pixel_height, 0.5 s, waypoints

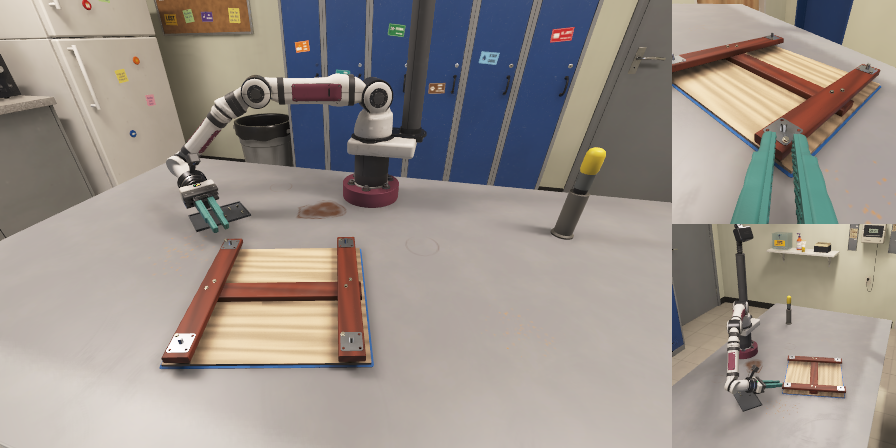R -277 374 613, 58 34 -74, -78 0 -62, 14. Camera 434, -1 52 85, 100 2 0

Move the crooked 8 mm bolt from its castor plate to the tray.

R219226056500501500500
